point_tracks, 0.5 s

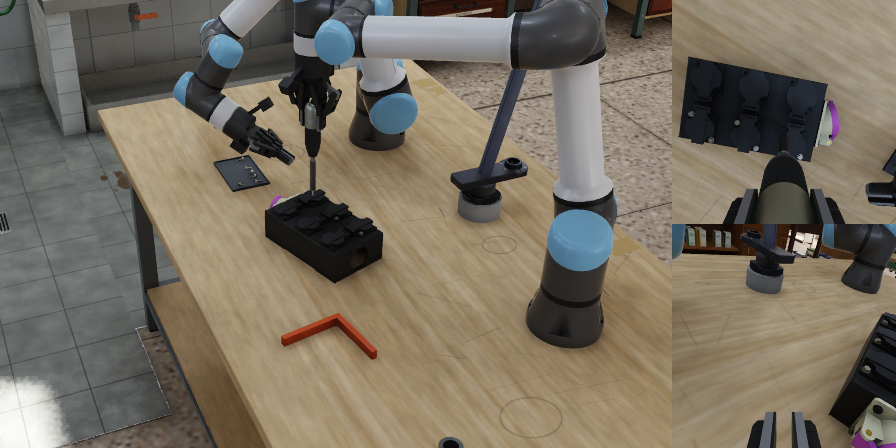R -123 -162 2202, 82 57 0, -23 34 -91, 10. L -49 -224 1954, -2 84 54, -80 -34 49, 34. Camera 1946, 2 -83 -55
0: (240.7, 125.4, 2.202)
1: (284.5, 152.6, 2.215)
2: (280.9, 156.0, 2.188)
10: (311.7, 62.5, 1.889)
11: (301.3, 112.5, 1.967)
12: (321.6, 119.7, 1.941)

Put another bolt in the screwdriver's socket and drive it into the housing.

0: (235.4, 112.4, 2.206)
1: (270.1, 148.2, 2.249)
2: (269.7, 150.8, 2.220)
10: (312.1, 65.6, 1.891)
11: (303.3, 116.2, 1.966)
12: (319.9, 122.1, 1.945)
